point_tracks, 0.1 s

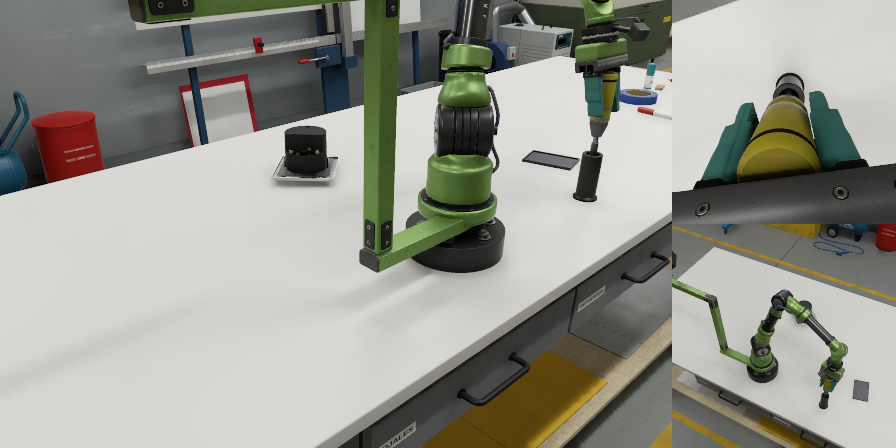R 516 -224 1152, 16 96 24, -82 26 -50, 41. Camera 1269, -2 -90 -44
0: (599.6, 42.6, 1.123)
1: (611.9, 104.2, 1.167)
2: (593.0, 109.4, 1.137)

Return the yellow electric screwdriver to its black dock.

0: (597.3, 55.8, 1.134)
1: (608.0, 116.7, 1.176)
2: (592.3, 121.3, 1.150)
